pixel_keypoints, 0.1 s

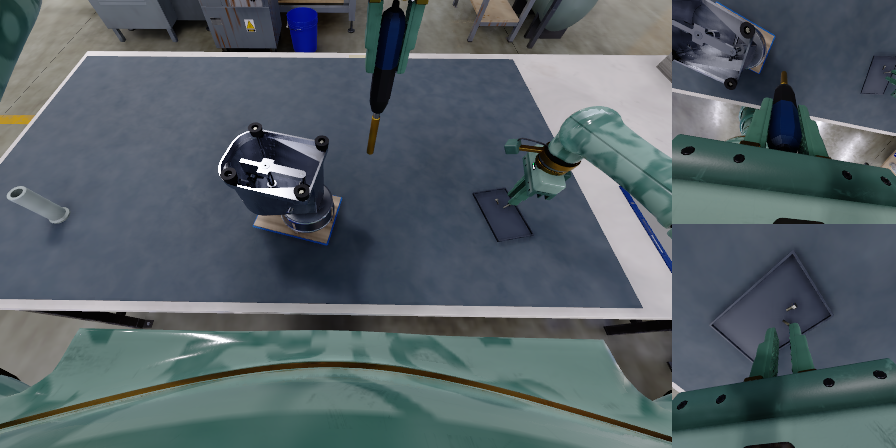R 445 -68 637, 0 47 88, 24 -86 46, 15. L 63 -205 319, -1 47 88, 100 2 0, 28. Base. Head 1 62. Camera 1348, 0 -46 -89

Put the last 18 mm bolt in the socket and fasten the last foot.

R713412498680466501675453496 L582092495569256496539255497 B500500500
